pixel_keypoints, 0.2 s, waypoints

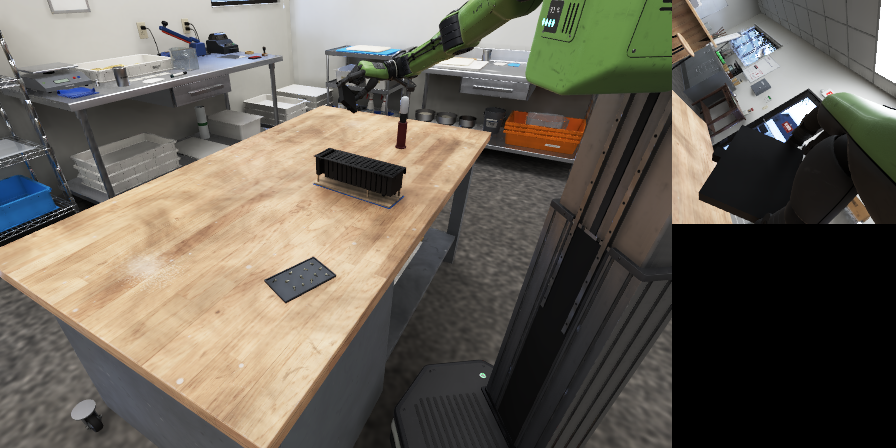R 42 -434 1219, -75 53 40, -59 -25 -77, 48, tips 15 4 124, 15 91 126, 6 45 63, -10 43 56. Base. Camera 606, 0 -84 -54

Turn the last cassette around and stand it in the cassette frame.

R535264488510309482501297490t503530497i502471498m500500501r500499501 B501500495
